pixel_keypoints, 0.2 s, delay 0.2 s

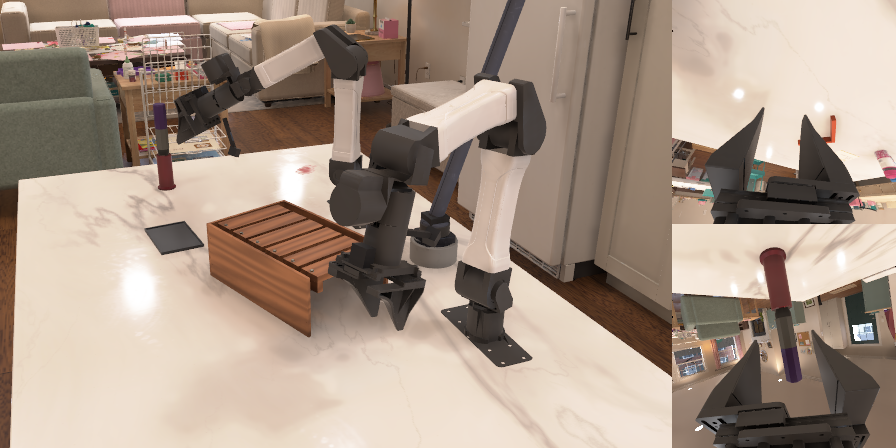R -380 -223 1874, -82 33 46, -34 37 -87, 68. L 76 135 1069, -19 96 22, 68 29 -68, 50. Camera 1443, 0 -92 -40

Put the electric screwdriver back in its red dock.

R388343499363365500345378500 L567519500568649500534623500
